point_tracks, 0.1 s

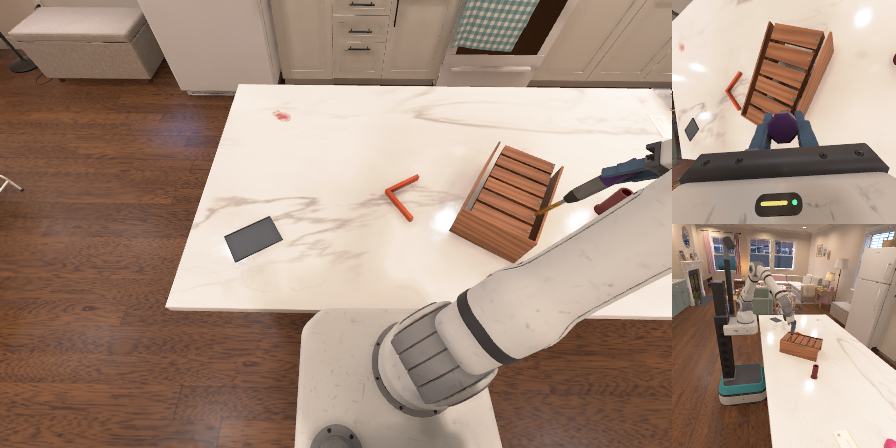R 597 -104 625, -33 8 94, 91 29 30, 30. Base. Head 0 58. Camera 759, 0 -53 -85
0: (698.3, 158.1, 0.512)
1: (606.8, 170.3, 0.618)
2: (621.4, 178.1, 0.633)
base: (0.000, 0.000, 0.000)
head: (0.001, 1.010)

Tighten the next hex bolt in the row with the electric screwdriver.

0: (693.7, 141.6, 0.500)
1: (609.2, 161.8, 0.614)
2: (616.3, 164.4, 0.618)
